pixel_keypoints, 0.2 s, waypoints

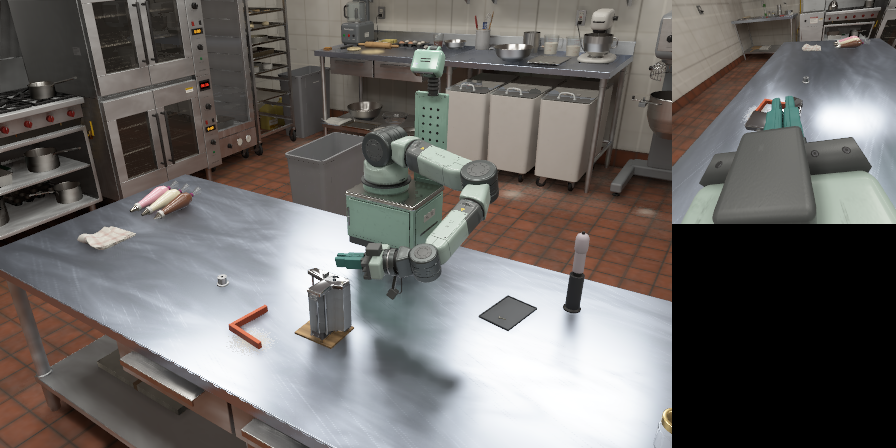R 14 94 1495, -92 -1 39, 34 -50 80, 6. Camera 947, -4 -90 -43

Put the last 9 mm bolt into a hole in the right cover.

R544561505500561507502555503
